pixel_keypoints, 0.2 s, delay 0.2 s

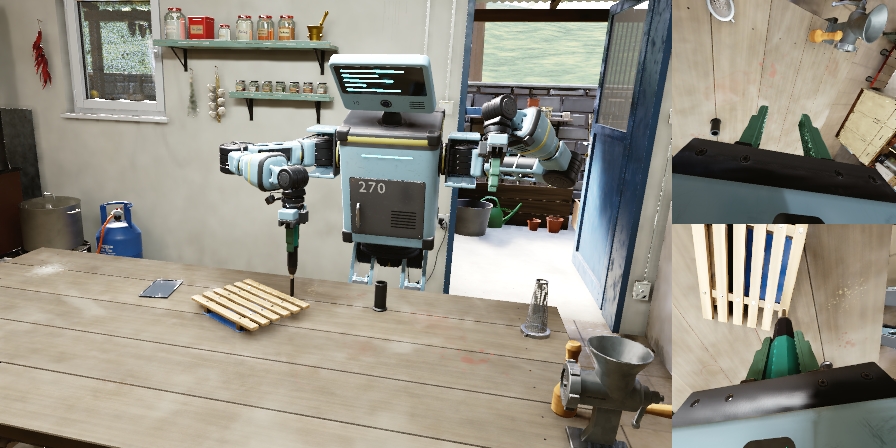R -131 67 1581, -3 97 26, 30 -24 92, 29. L 415 -103 1380, -13 98 -16, -21 -18 -96, 44. Base. Camera 691, 3 -96 -26

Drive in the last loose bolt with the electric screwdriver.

R456473500455532508457529491 L659376500 B500500500
